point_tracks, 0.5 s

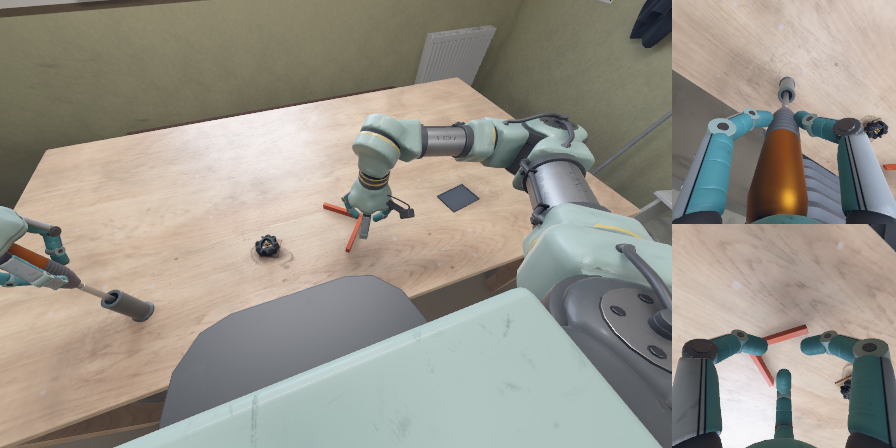R 73 -2 598, -1 57 82, -94 27 -19, 40, tips 0 -28 133, 25 14 133, -24 14 133. L -469 79 388, -5 59 81, 4 -81 59, 29, tips 0 21 146, 19 -11 145, -21 -11 145. Base. Camera 1356, 0 -57 -82
0: (370.1, 189.2, 0.500)
1: (374.9, 218.9, 0.604)
2: (352.8, 225.3, 0.592)
3: (0.000, -0.028, 0.133)
4: (0.025, 0.014, 0.133)
5: (-0.024, 0.014, 0.133)
10: (-42.5, 229.5, 0.291)
11: (58.8, 257.9, 0.402)
12: (36.1, 285.6, 0.373)
13: (0.000, 0.021, 0.146)
14: (0.019, -0.011, 0.145)
15: (-0.021, -0.011, 0.145)
base: (0.000, 0.000, 0.000)

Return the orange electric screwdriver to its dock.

0: (370.2, 189.2, 0.499)
1: (374.9, 219.0, 0.604)
2: (352.8, 225.3, 0.592)
10: (14.6, 253.4, 0.343)
11: (87.9, 276.2, 0.450)
12: (75.4, 294.0, 0.429)
13: (0.000, -0.001, 0.135)
14: (-0.011, 0.005, 0.123)
15: (0.011, 0.003, 0.125)
